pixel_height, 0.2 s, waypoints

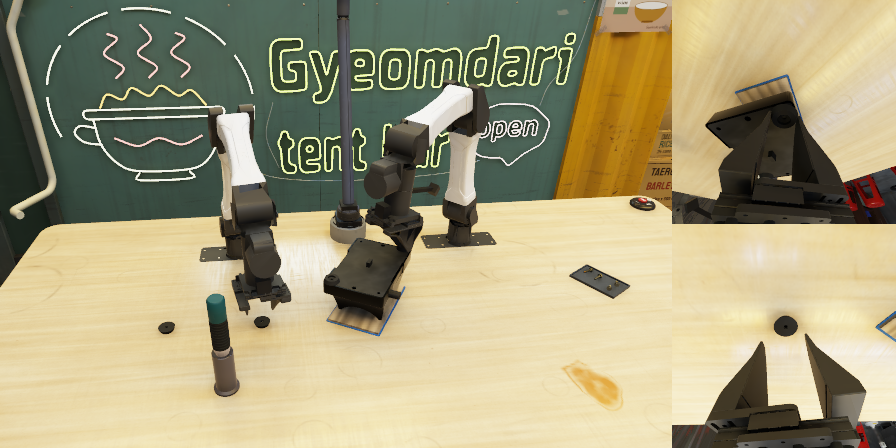R -160 713 896, 3 99 -11, 95 0 32, 52. L 160 635 1030, -9 99 -8, 59 -1 -81, 33. Camera 761, 0 49 87, 100 -1 0

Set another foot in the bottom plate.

R258306048500500500500 L403244124501500499496
